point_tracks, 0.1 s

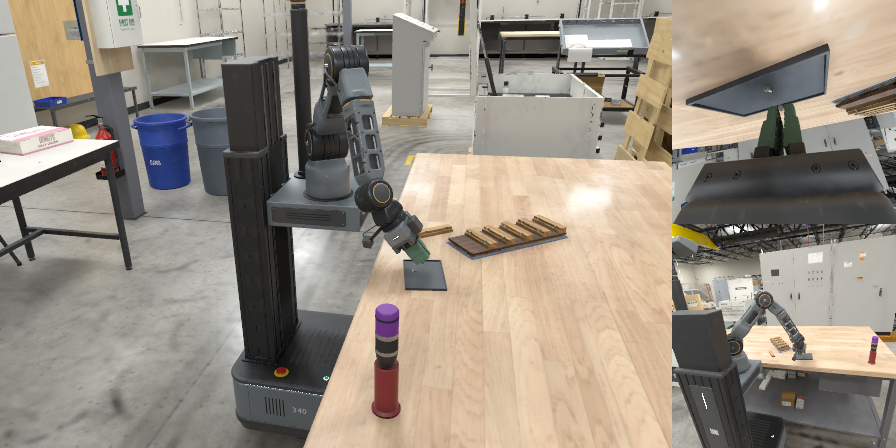R 206 77 1293, 62 76 20, 26 -44 86, 6. Base. Camera 616, -3 -92 -38
0: (390.0, 217.0, 1.269)
1: (419.2, 257.2, 1.282)
2: (420.5, 252.0, 1.304)
base: (0.000, 0.000, 0.000)

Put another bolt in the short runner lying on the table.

0: (401.8, 206.8, 1.291)
1: (423.6, 249.3, 1.313)
2: (425.6, 245.2, 1.329)
base: (0.000, 0.000, 0.001)
